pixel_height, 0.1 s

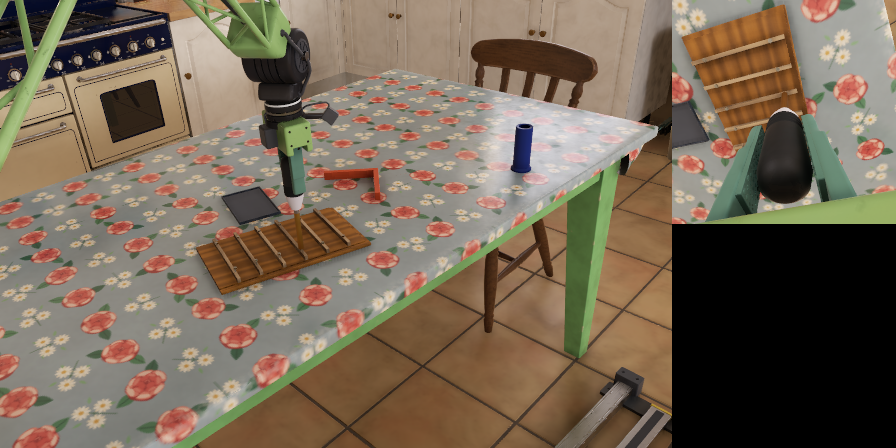R -112 481 977, 1 100 1, 44 0 -90, 36. Base. Camera 633, -4 50 87, 100 7 0

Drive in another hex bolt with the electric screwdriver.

R294189148500500500464 B500500500
